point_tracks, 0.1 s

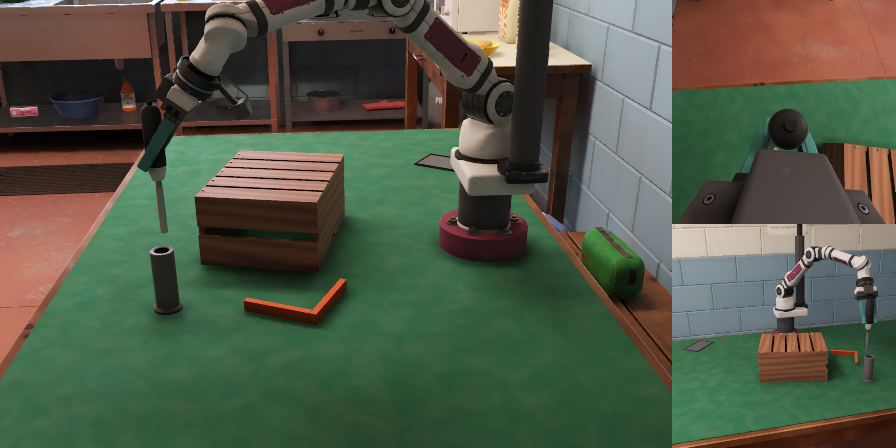R -292 -103 1183, -55 74 40, 13 -39 91, 31. Camera 1376, -2 -92 -39
0: (185.2, 96.3, 1.136)
1: (143.5, 162.8, 1.160)
2: (155.0, 152.7, 1.206)

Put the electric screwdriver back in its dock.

0: (183.9, 123.3, 1.141)
1: (145.7, 185.8, 1.178)
2: (150.1, 181.6, 1.196)
